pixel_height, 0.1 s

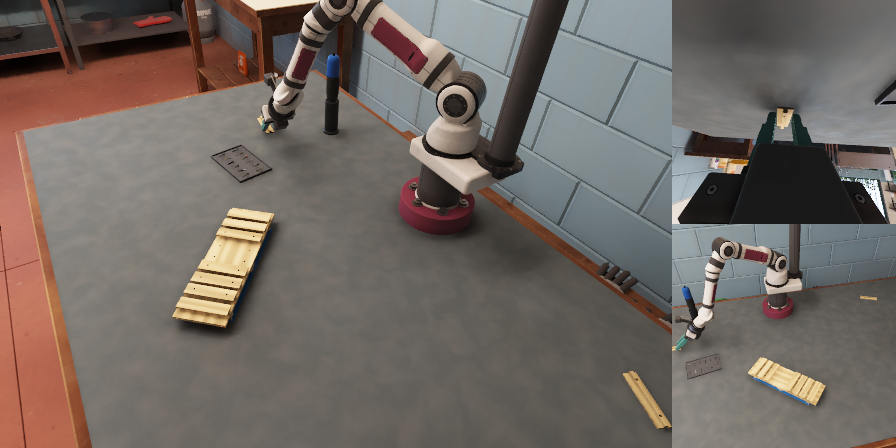R -165 666 1186, -29 71 64, -91 0 -42, 22. Camera 685, 3 66 75, 100 -4 0

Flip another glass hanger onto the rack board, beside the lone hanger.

R269126018500500500478
